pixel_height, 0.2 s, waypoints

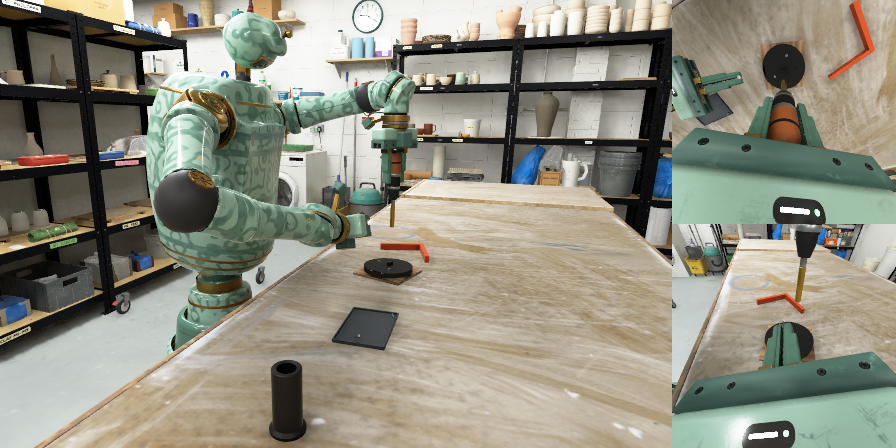R 69 253 1015, 53 25 81, 84 -26 -47, 2. L 144 135 1086, 0 100 0, 82 0 57, 32. Base. Camera 385, 0 23 97, 100 0 0

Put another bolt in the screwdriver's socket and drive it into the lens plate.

R381241092523547514498 L392177251500500500490 B500500500
